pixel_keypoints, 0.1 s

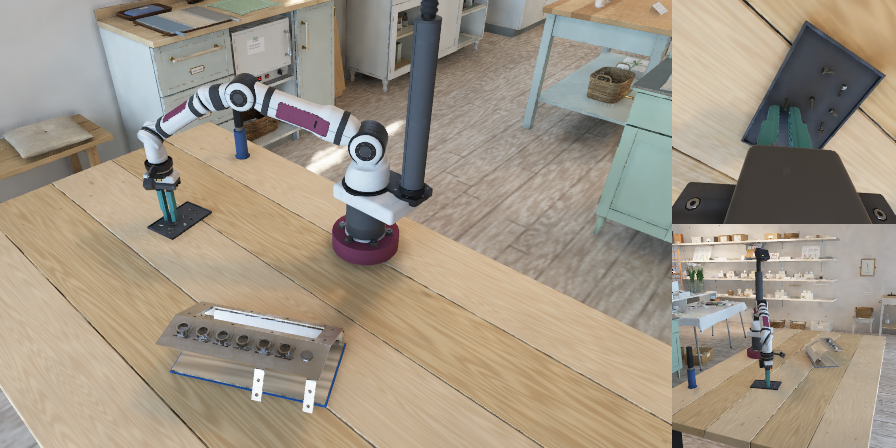R -451 -21 1447, 0 81 58, 99 8 -12, 10. Camera 850, 0 -81 -59

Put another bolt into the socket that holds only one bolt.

R328433502
